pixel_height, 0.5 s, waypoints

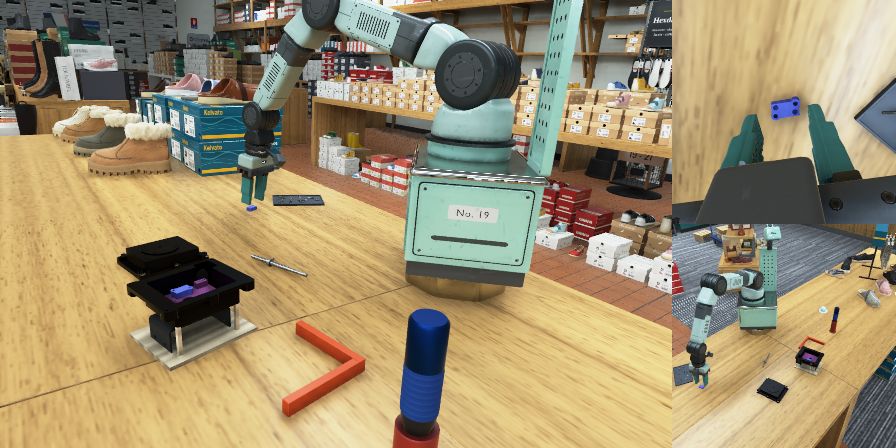R -214 351 1236, -12 99 7, 52 0 86, 42. Camera 389, 1 32 95, 100 -4 0

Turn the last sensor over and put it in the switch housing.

R252204015500501499500
